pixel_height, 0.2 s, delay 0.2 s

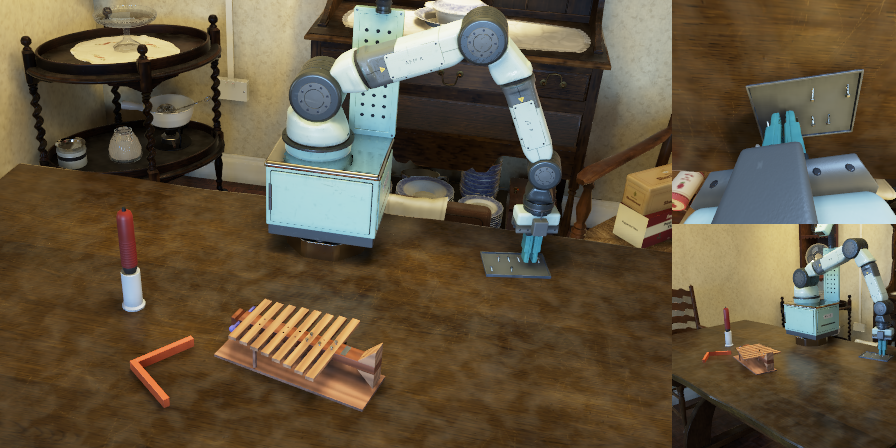R 485 1044 1630, 1 100 -1, -100 1 -4, 8. Camera 1072, 2 51 86, 100 -4 0

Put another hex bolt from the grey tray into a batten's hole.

R528256025500500500501
